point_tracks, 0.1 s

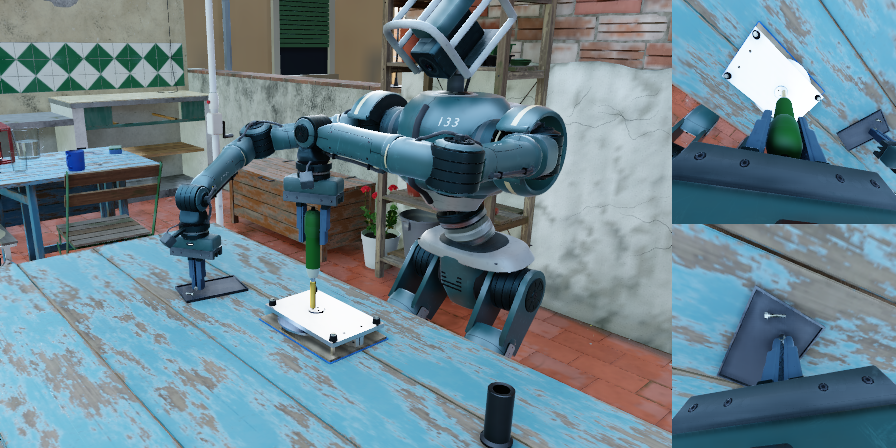R -325 141 1401, -1 96 29, -96 -9 28, 3. L -45 25 1184, -2 96 28, -94 -11 32, 34. Base. Camera 567, 1 -96 -30
0: (194.1, 234.4, 1.366)
1: (201.7, 283.3, 1.398)
2: (193.1, 282.1, 1.404)
10: (312.8, 176.6, 1.150)
11: (299.8, 234.1, 1.193)
12: (324.9, 237.3, 1.175)
base: (0.000, 0.000, 0.000)

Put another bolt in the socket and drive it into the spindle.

0: (194.0, 234.3, 1.366)
1: (201.1, 283.2, 1.398)
2: (193.5, 282.2, 1.404)
10: (312.9, 178.6, 1.152)
11: (307.7, 237.0, 1.188)
12: (317.0, 238.2, 1.182)
